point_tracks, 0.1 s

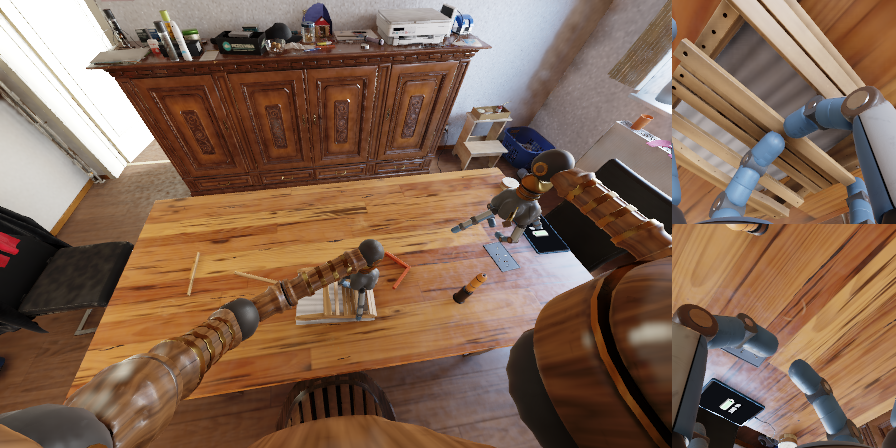R 553 24 827, 0 61 79, -6 -79 61, 21, tips 0 -21 163, 146 0 158, 0 20 163, -146 0 158. L 78 252 958, -10 59 80, 99 2 12, 7, tips 0 14 162, 121 0 174, 0 -13 162, -121 0 174. Base. Camera 987, 0 -61 -79
0: (513.3, 207.0, 0.732)
1: (495.8, 234.7, 0.814)
2: (490.3, 225.2, 0.840)
3: (0.000, -0.021, 0.163)
4: (0.146, 0.000, 0.158)
5: (0.000, 0.020, 0.163)
6: (-0.146, 0.000, 0.158)
10: (359.9, 273.0, 0.861)
11: (357.6, 285.3, 0.959)
12: (351.0, 285.4, 0.956)
13: (0.000, 0.014, 0.162)
14: (0.121, 0.000, 0.174)
15: (0.000, -0.013, 0.162)
16: (-0.121, 0.000, 0.174)
base: (0.000, 0.000, 0.000)

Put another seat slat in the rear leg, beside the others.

4: (0.145, 0.000, 0.158)
5: (0.000, 0.020, 0.162)
6: (-0.146, 0.000, 0.157)
10: (360.1, 273.6, 0.863)
11: (356.9, 285.8, 0.961)
12: (352.1, 285.8, 0.958)
13: (0.000, 0.012, 0.161)
15: (0.000, -0.009, 0.159)
